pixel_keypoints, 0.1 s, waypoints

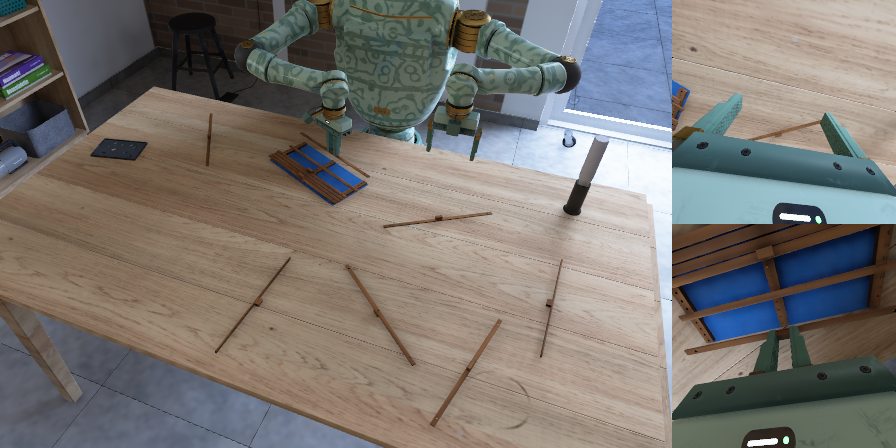R -8 -227 1558, -1 73 68, -67 -51 54, 17. L 317 -202 1418, 0 73 68, 93 25 -26, 110. Base. Camera 948, 1 -73 -68

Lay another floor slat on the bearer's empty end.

R497339504499392507495389501 L620333500636398500590383500
